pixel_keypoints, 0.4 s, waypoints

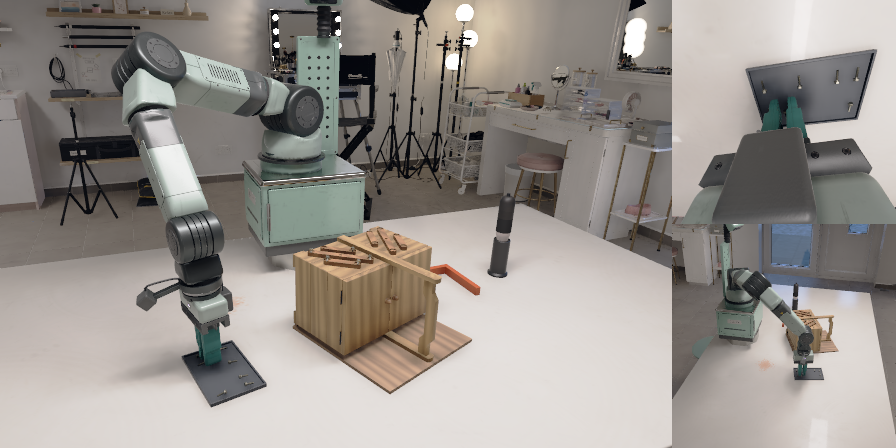R -220 227 885, 1 93 38, 58 30 -75, 12. Camera 549, 2 -94 -35

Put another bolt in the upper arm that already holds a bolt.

R366607503371689502378702503
